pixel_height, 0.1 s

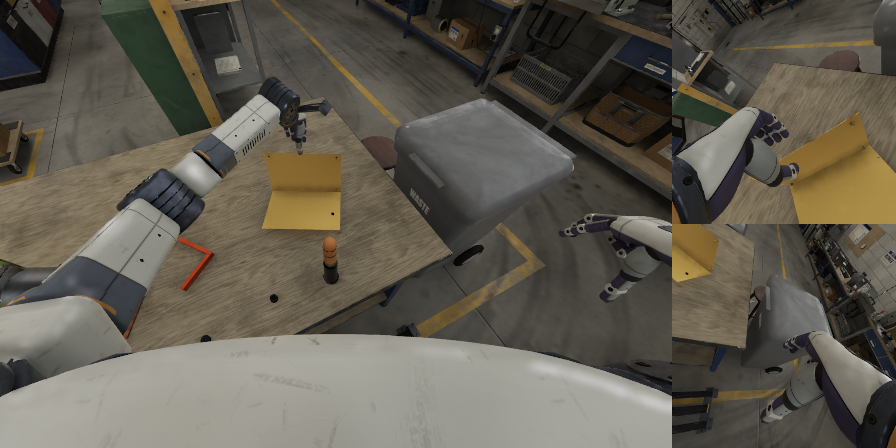R 435 387 167, 0 100 0, 0 0 100, 96, tips 15 -12 123, 24 105 124, 6 106 125, -10 40 66, -21 39 60. L -110 511 616, 0 100 -5, -2 -5 -100, 44, tips 15 -18 124, 21 -76 125, 4 -76 125, -12 -77 122, -28 -79 109. Base. Head 0 58. Camera 718, 0 85 53, 100 0 0

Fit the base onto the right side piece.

R587261330t500500500i499500500m500500500r500500500l500500500 L299144203500500500501t500501500i500500500m500500500r500500500l500500500 B500500500
